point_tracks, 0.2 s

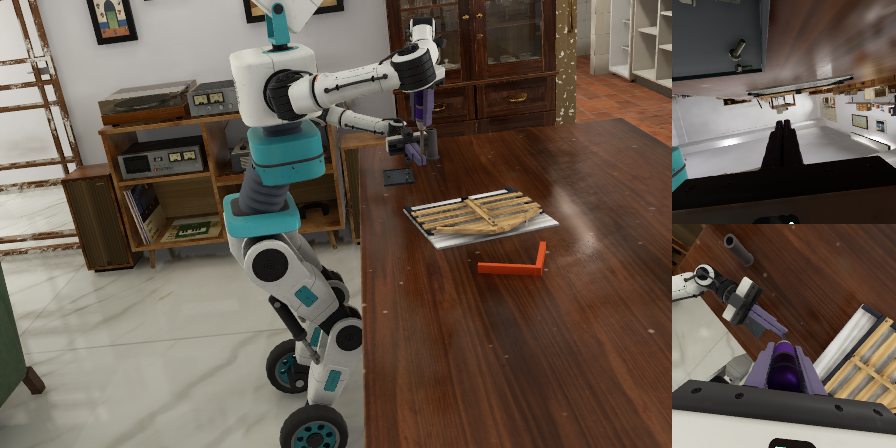R 241 -298 1829, 7 79 61, 62 44 -65, 35. L 252 -189 1923, 19 46 -87, 98 -18 11, 2. Base. Camera 663, -13 -92 -37
0: (420.9, 78.2, 1.756)
1: (413.7, 114.3, 1.847)
2: (427.5, 120.9, 1.811)
10: (408.4, 144.8, 2.027)
11: (423.4, 158.7, 1.924)
12: (416.4, 159.9, 1.922)
base: (0.000, 0.000, 0.000)

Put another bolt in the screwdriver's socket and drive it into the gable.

0: (420.5, 78.5, 1.758)
1: (417.7, 116.7, 1.837)
2: (422.9, 119.1, 1.824)
10: (408.3, 144.7, 2.027)
11: (423.0, 158.6, 1.924)
12: (416.5, 159.8, 1.922)
